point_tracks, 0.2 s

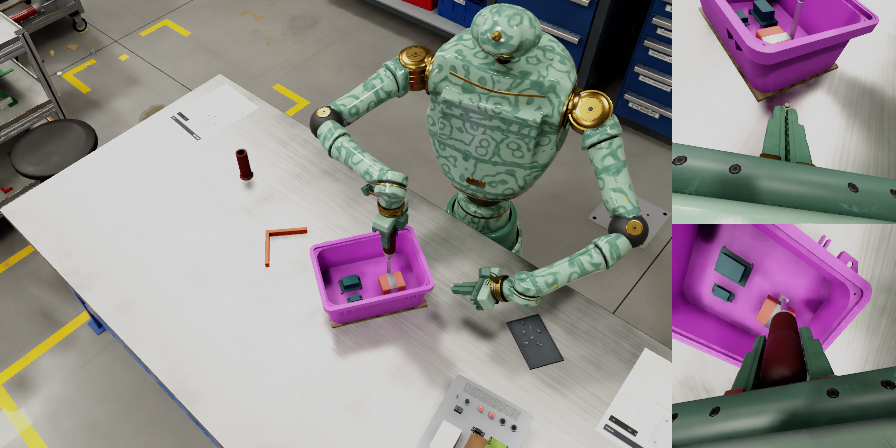R 146 39 1688, 5 64 77, 54 -66 52, 35. L 332 177 1707, -71 7 70, 47 -69 55, 2. Base. Camera 1521, -6 -64 -76
0: (389.7, 208.4, 1.596)
1: (383.9, 244.4, 1.674)
2: (393.9, 230.8, 1.702)
10: (495.0, 287.6, 1.623)
11: (457.5, 284.7, 1.713)
12: (454.7, 290.7, 1.702)
base: (0.000, 0.000, 0.000)

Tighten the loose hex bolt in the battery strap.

0: (388.9, 208.1, 1.598)
1: (384.6, 242.5, 1.679)
2: (392.4, 231.9, 1.701)
10: (494.9, 287.7, 1.623)
11: (457.4, 285.0, 1.713)
12: (454.7, 290.5, 1.702)
